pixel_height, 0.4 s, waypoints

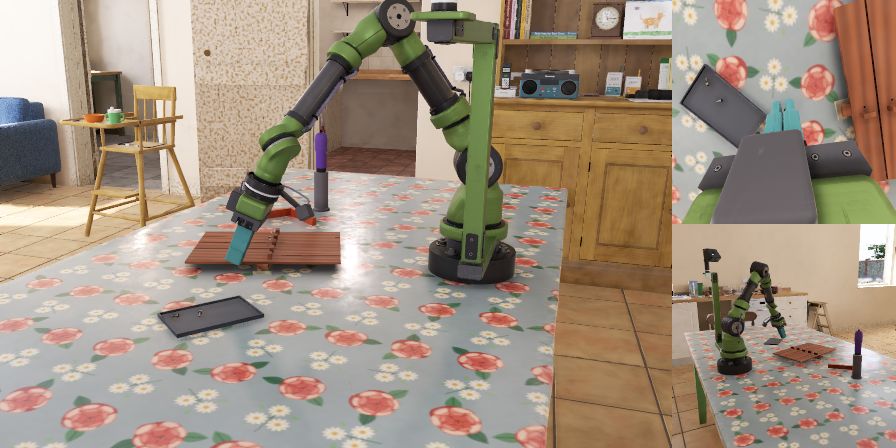R -179 358 1086, -39 92 5, 11 -1 99, 6. Camera 426, 0 27 96, 100 0 0

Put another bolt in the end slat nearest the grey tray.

R247238072497492452499
